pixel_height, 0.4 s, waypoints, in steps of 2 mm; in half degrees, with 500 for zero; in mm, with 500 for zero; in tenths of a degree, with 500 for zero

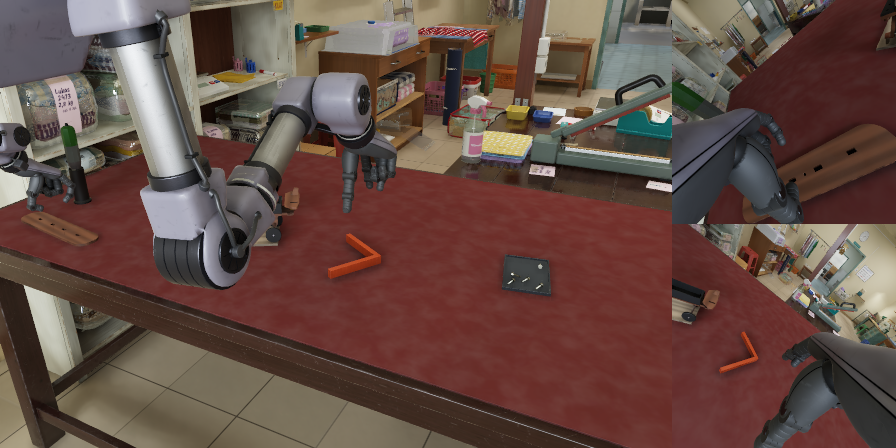R 44 389 944, 0 100 0, 46 0 89, 96, tips 15 -12 123, 26 106 124, 5 106 125, -11 40 66, -27 38 59. L -716 567 1312, 0 100 0, -47 -1 -88, 33, tips 15 -13 111, 24 -79 112, 5 -44 74, -11 -40 66, -27 -37 59. Base. Camera 1391, 0 43 90, 100 1 0

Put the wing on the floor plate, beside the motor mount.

Rt499501500i500500500m500500500r500501500l500500500 L053210405500500500510t500506508i500493509m500500500r500500500l500500500 B500500500
